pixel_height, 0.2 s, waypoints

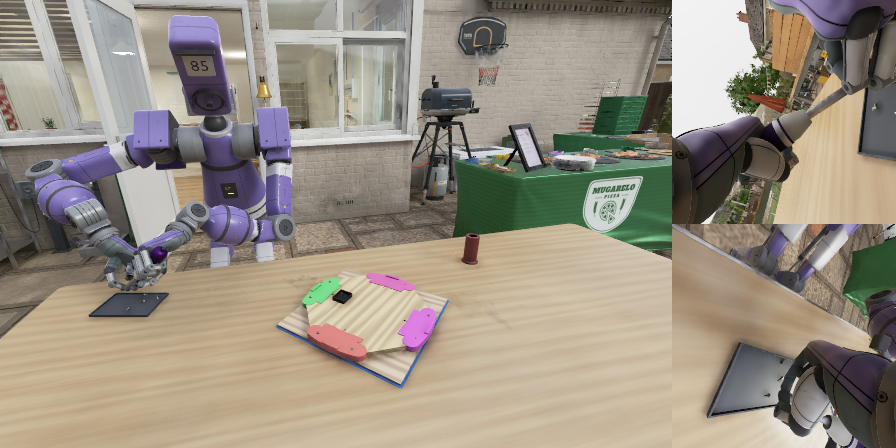R -544 422 663, 25 62 -75, 61 49 62, 0, tips 19 38 106, 19 51 107, 6 44 66, -10 42 59. L -422 368 591, 28 67 -68, 62 42 67, 0, tips 35 -63 102, 20 -36 70, 5 -35 69, -9 -32 63. Base. Camera 464, -1 36 93, 100 3 0

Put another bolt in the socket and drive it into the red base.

R127290042513488495500t499502500i501497498m500500500r500500500 L149286102488511504500t498497498i501492487m501490488r498489491 B500500500
